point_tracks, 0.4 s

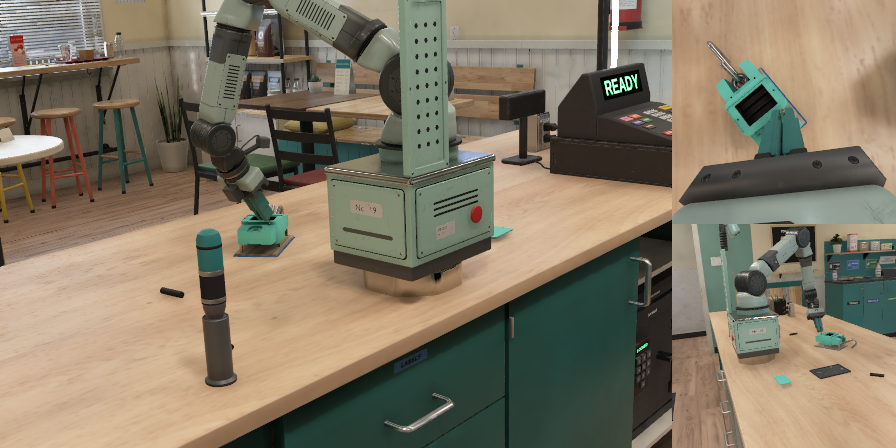R -157 -25 1910, 41 68 60, 75 13 -65, 6. Camera 552, -5 -97 -26
0: (236.4, 172.2, 1.838)
1: (258.7, 211.0, 1.919)
2: (267.0, 212.4, 1.902)

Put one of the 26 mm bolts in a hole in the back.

0: (235.8, 173.8, 1.838)
1: (259.0, 212.7, 1.917)
2: (265.4, 213.8, 1.904)
